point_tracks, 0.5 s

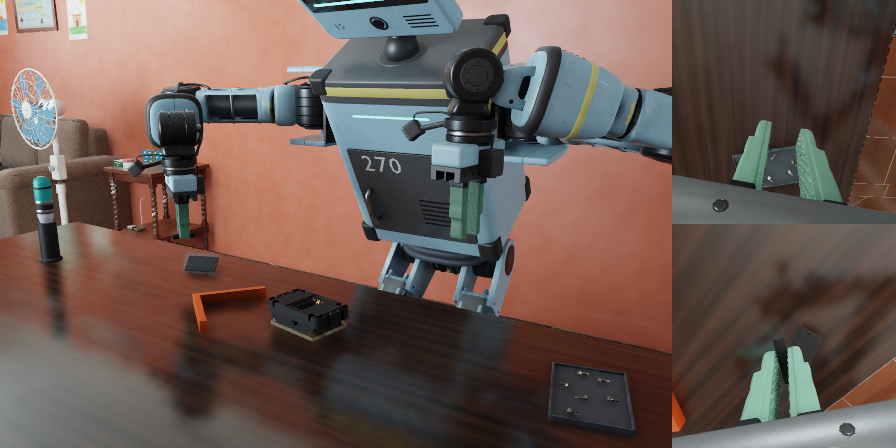R -312 15 1257, 0 97 25, -38 -23 90, 9. L 181 5 860, 1 97 25, 69 -19 70, 24. Base. Camera 414, -1 -97 -25
0: (179.0, 172.4, 1.227)
1: (183.8, 232.1, 1.244)
2: (181.6, 228.6, 1.270)
10: (468.6, 140.9, 0.830)
11: (472.8, 223.7, 0.876)
12: (455.7, 229.6, 0.845)
base: (0.000, 0.000, 0.000)

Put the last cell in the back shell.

0: (213.4, 179.2, 1.144)
1: (218.7, 242.4, 1.165)
2: (215.1, 239.8, 1.182)
10: (468.6, 140.3, 0.830)
11: (472.7, 223.2, 0.876)
12: (455.6, 229.0, 0.845)
